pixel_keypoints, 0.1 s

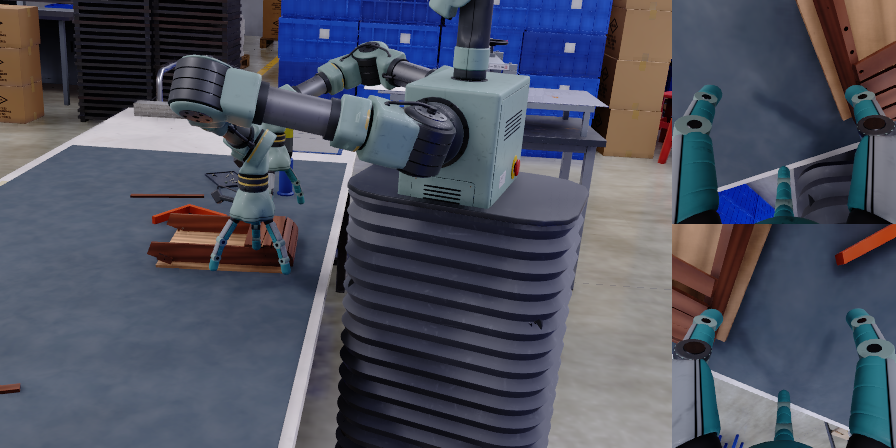R -161 -53 1920, -5 94 33, 1 -33 94, 142, tips 0 -81 147, 71 41 147, -71 41 147. L -171 70 1564, -5 94 33, 1 -33 94, 142, tips 0 81 147, 71 -41 147, -71 -41 147. Base. Camera 652, 5 -94 -33

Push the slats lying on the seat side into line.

R435397500t500499500i500500500m500500500 L417466500420529500411573500t500502500i500500500m500500500 B500500500
